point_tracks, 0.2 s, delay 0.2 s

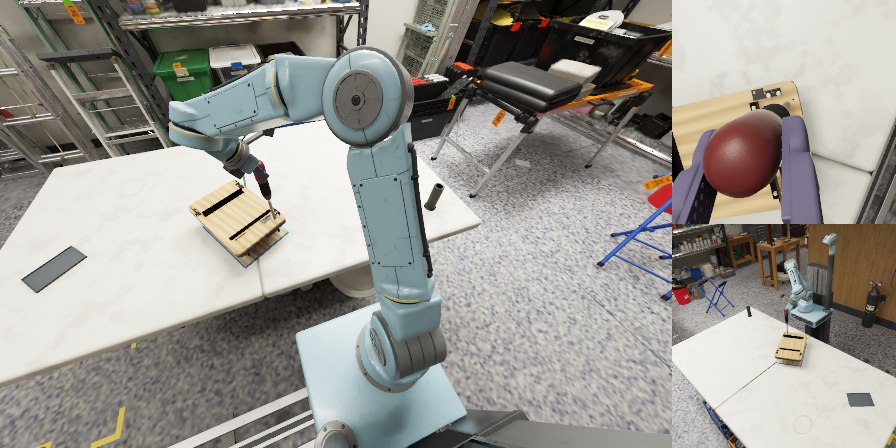R -192 -131 589, 33 25 91, 74 53 -41, 34. Base. Camera 683, 0 -62 -78
0: (226.9, 147.7, 0.480)
1: (255.9, 168.6, 0.600)
2: (268.4, 177.7, 0.578)
base: (0.000, 0.000, 0.000)

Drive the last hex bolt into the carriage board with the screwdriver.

0: (228.3, 150.9, 0.486)
1: (257.6, 171.6, 0.604)
2: (268.1, 179.3, 0.586)
